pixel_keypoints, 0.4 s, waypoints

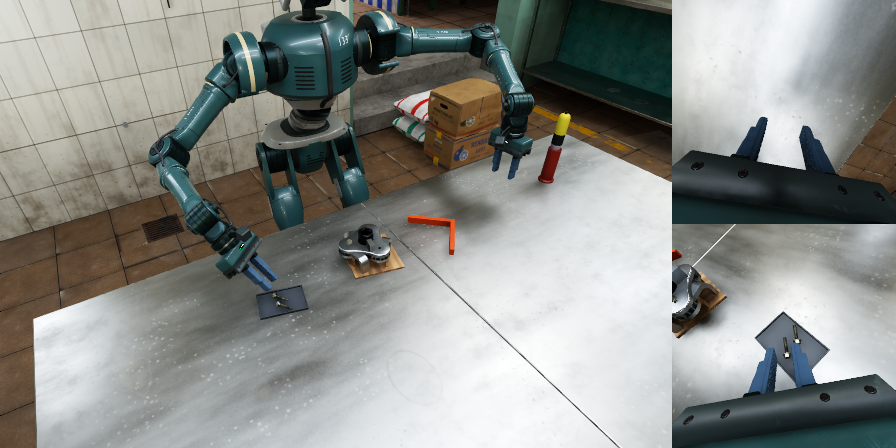R -158 134 1050, 66 70 29, -32 60 -74, 21. L 500 -158 1336, 3 78 62, -59 -48 64, 46. Base. Camera 806, -3 -79 -62

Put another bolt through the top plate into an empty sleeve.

R402549519442591517434610518 L674365500656413500675426500
